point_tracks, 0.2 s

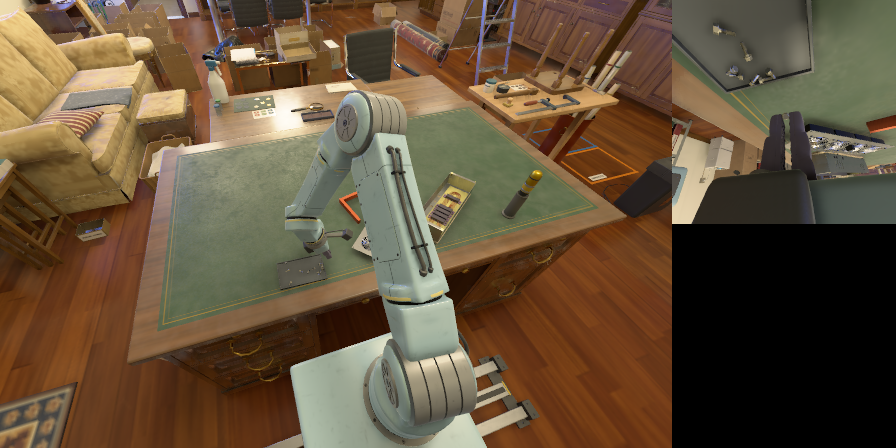R -25 95 854, 33 56 76, -21 -74 64, 6. Base. Camera 1523, 0 -65 -76
0: (311.8, 232.8, 0.762)
1: (327.8, 256.4, 0.845)
2: (326.2, 249.8, 0.862)
base: (0.000, 0.000, 0.000)

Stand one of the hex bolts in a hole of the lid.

0: (336.1, 223.3, 0.771)
1: (341.4, 249.7, 0.856)
2: (340.5, 244.6, 0.869)
